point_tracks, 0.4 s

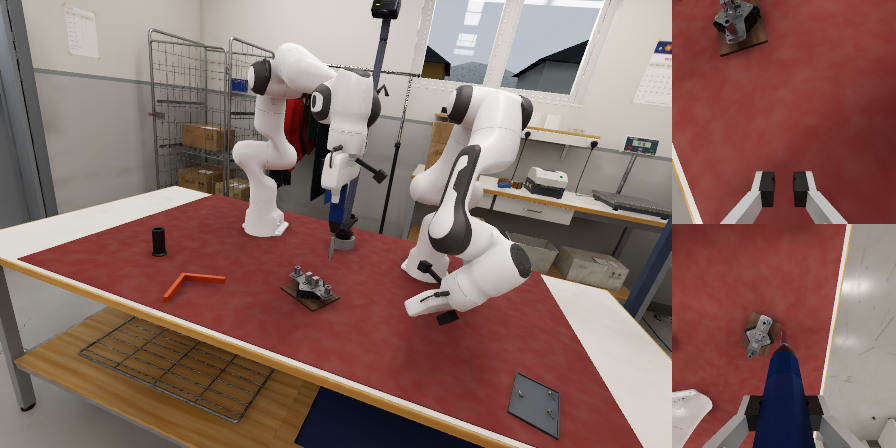R 8 -71 807, -13 93 35, -31 29 -90, 34. L 218 222 833, -54 54 64, 79 6 61, 15. Camera 576, 13 -93 -35
0: (345.1, 145.2, 0.765)
1: (341.4, 192.0, 0.831)
2: (334.8, 196.8, 0.782)
10: (457.2, 291.0, 0.756)
11: (424.6, 309.3, 0.844)
12: (415.9, 310.8, 0.822)

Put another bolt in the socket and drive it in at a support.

0: (345.3, 144.7, 0.765)
1: (341.0, 192.0, 0.826)
2: (335.6, 195.8, 0.786)
10: (492.7, 300.8, 0.738)
11: (463.1, 327.3, 0.816)
12: (453.7, 328.2, 0.799)
